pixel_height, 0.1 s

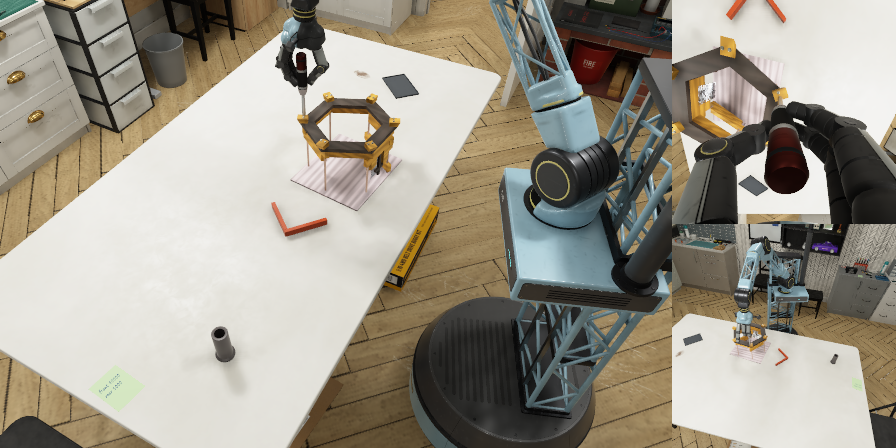R -92 821 1340, -6 100 1, -91 -6 40, 14, tips 0 -23 174, 30 11 175, 0 14 177, -30 95 176. Base. Camera 1154, 0 73 68, 100 0 0

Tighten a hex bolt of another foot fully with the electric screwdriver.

R302076330500500500486t500520491i500485493m500483493r500500500 B500500500
